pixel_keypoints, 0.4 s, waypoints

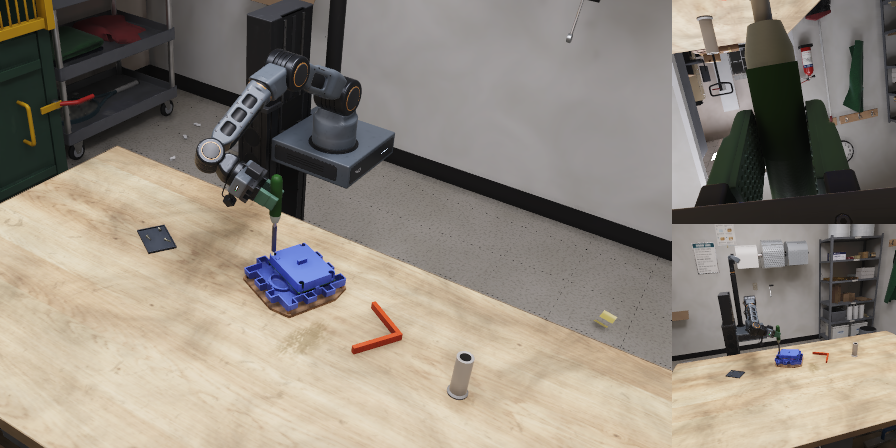R -153 -63 1839, 83 55 6, 28 -51 81, 30. Base. Camera 1964, 8 -83 -55

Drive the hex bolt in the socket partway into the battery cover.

R397424503436468510439461496 B500500500
